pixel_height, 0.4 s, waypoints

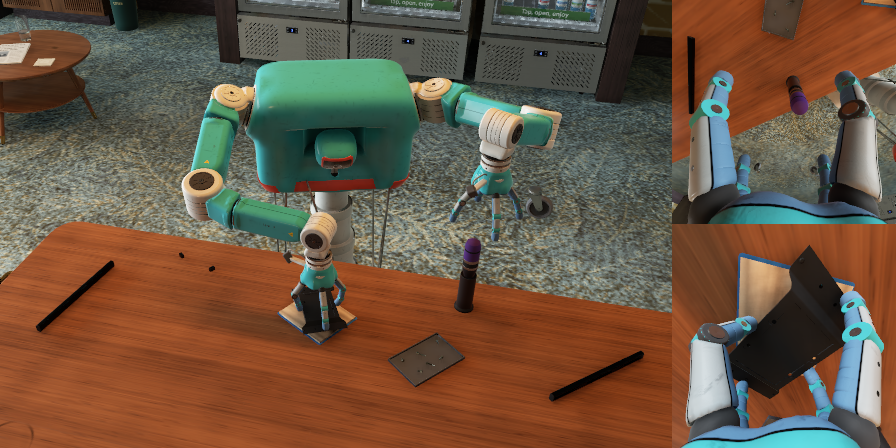R -31 1112 1224, 0 100 0, 98 0 22, 75, tips 0 -45 123, 77 0 121, 0 43 123, -77 0 121. L 334 854 1225, 0 100 0, -100 0 -8, 126, tips 0 73 123, 73 0 123, 0 -73 123, -73 0 123. Base. Camera 1156, 0 58 81, 100 -1 0

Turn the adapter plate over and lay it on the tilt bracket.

R319305036502499500485t500507499i500500500m500490498r500500500 L485215302 B500500500
